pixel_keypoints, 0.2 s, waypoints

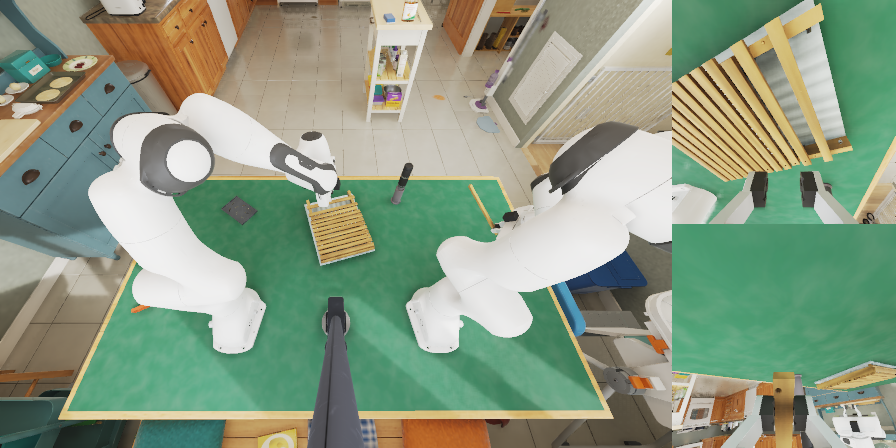R 627 16 873, -46 14 88, -69 57 -45, 15. L -25 -124 943, 19 57 80, 16 -82 55, 27. Head 0 60. Camera 1656, 0 -50 -87

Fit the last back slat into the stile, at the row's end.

R685489509648491499646493505 L485413492497442486492454488 E500500
